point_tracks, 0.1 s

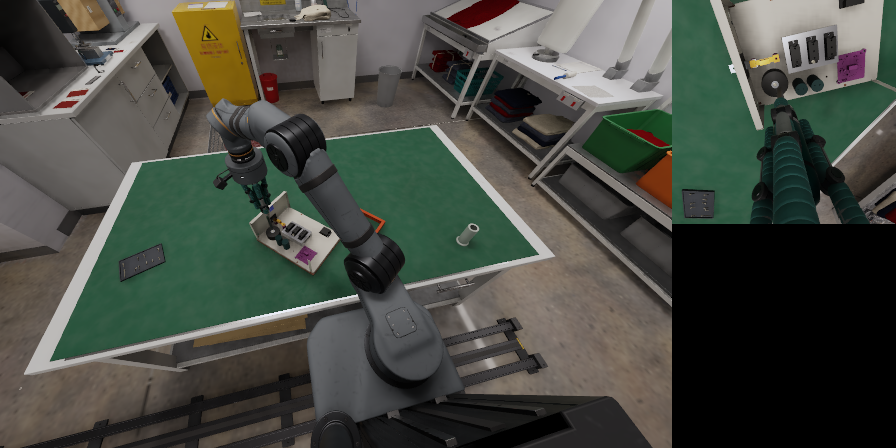R -247 -63 763, 2 61 79, 100 2 -4, 30. Base. Camera 772, 0 -60 -80
0: (251.4, 177.5, 0.668)
1: (255.2, 204.4, 0.764)
2: (269.6, 204.7, 0.762)
base: (0.000, 0.000, 0.000)

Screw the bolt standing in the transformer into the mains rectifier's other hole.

0: (250.9, 179.8, 0.675)
1: (258.5, 206.0, 0.771)
2: (264.3, 206.1, 0.771)
